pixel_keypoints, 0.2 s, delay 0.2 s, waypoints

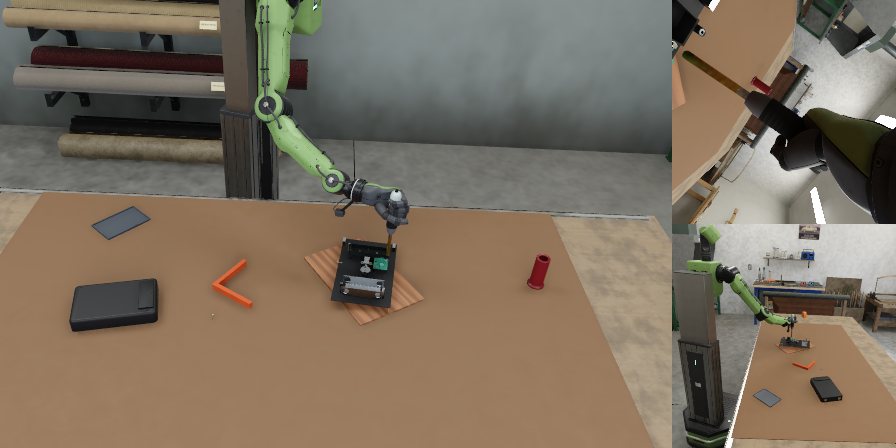R 178 -9 1632, 44 59 -67, 89 -20 40, 0, tips 35 64 103, 20 38 67, 5 37 67, -9 35 60. Base. Camera 1953, 4 -80 -60

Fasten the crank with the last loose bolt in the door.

R543447489560495497567492496t499501500i501507491m500510493r499509493 B500500500
